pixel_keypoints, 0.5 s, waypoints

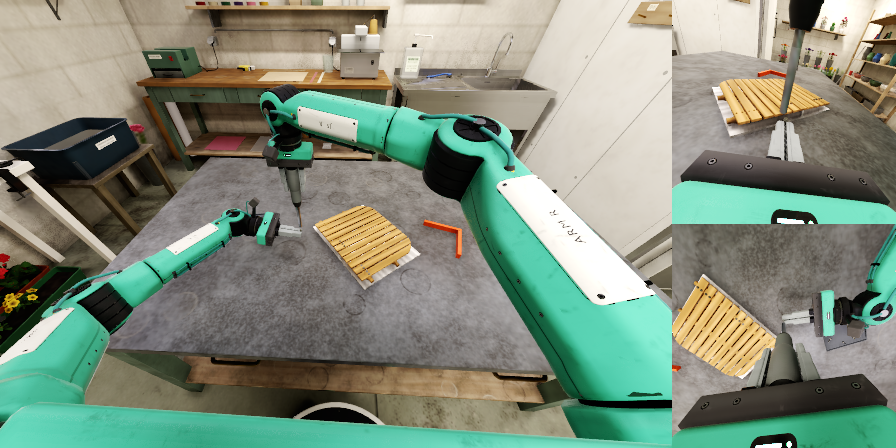R -115 -105 625, 0 72 70, -100 -4 4, 34. L -126 30 746, 98 16 8, -5 69 -72, 2. Base. Camera 603, 0 -72 -69

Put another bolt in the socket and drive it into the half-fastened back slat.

R452380499466443499451442498 L424498493461508498461504489
